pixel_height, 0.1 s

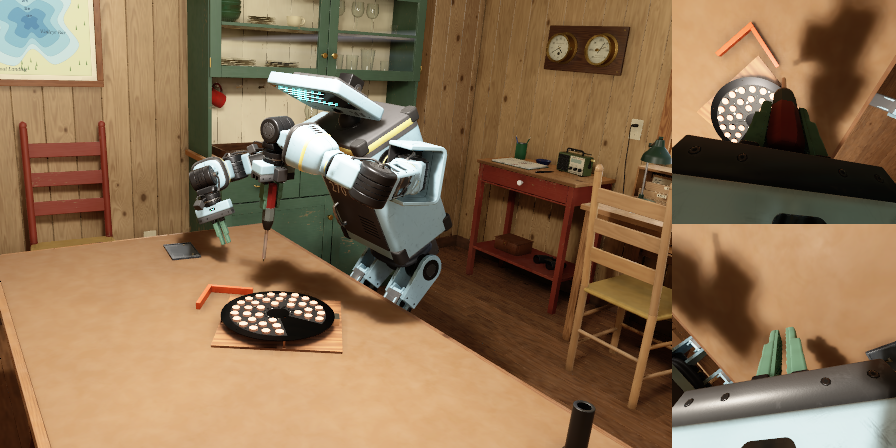R -318 631 1847, 37 91 -17, -93 38 -2, 7. L -156 438 1614, -8 99 8, 77 1 63, 32. Base. Camera 719, 2 29 96, 100 -6 0

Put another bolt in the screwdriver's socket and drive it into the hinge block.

R215237082524527505501 L269210274499490497468 B500500500
